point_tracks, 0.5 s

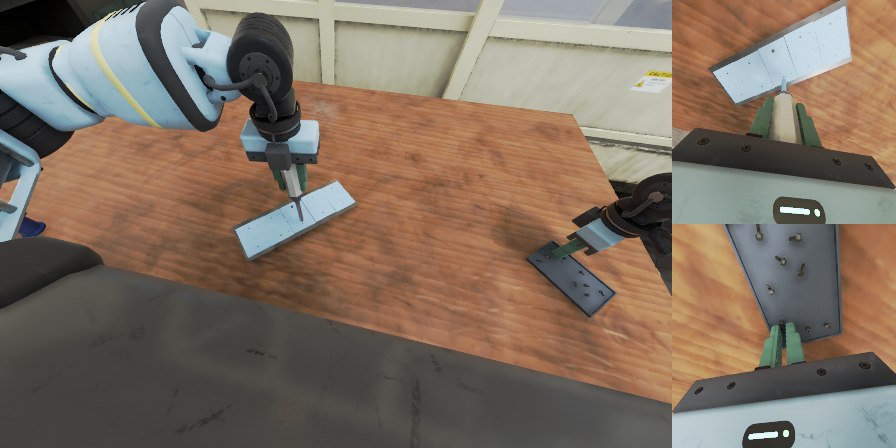R 524 63 517, 0 53 85, -90 36 -23, 8. L -84 -79 436, 0 53 85, 100 5 -3, 30. Base. Camera 1250, 0 -53 -85
0: (618.0, 222.7, 0.415)
1: (566.2, 247.9, 0.520)
2: (558.0, 252.7, 0.514)
10: (278.7, 127.4, 0.334)
11: (304.6, 182.9, 0.435)
12: (279.4, 181.7, 0.437)
base: (0.000, 0.000, 0.000)

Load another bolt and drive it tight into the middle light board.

0: (616.2, 223.6, 0.417)
1: (565.0, 248.3, 0.522)
2: (556.6, 253.3, 0.516)
10: (278.5, 126.9, 0.333)
11: (300.7, 182.4, 0.434)
12: (283.1, 181.6, 0.435)
